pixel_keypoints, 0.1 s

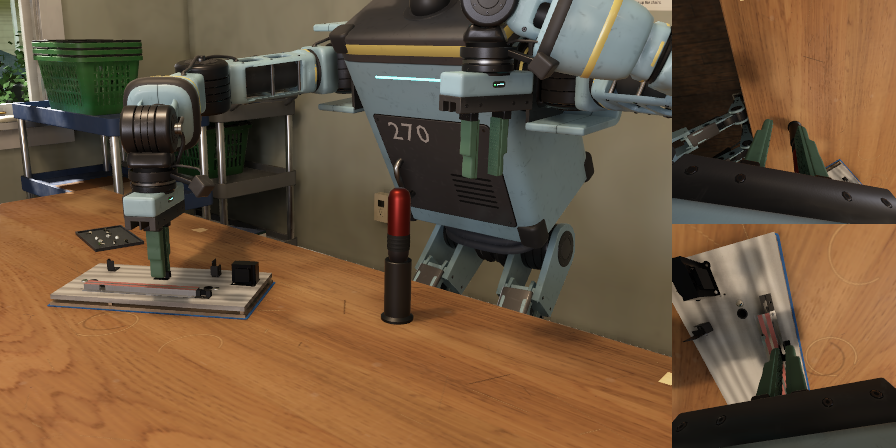R -265 66 1083, 1 97 26, -18 26 -95, 6. L 190 -73 929, 0 97 26, -90 12 -42, 30. Base. Camera 409, 0 -97 -26

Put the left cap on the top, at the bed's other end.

R319447499328560498322567501 L650273499630416499661411499 B500489500
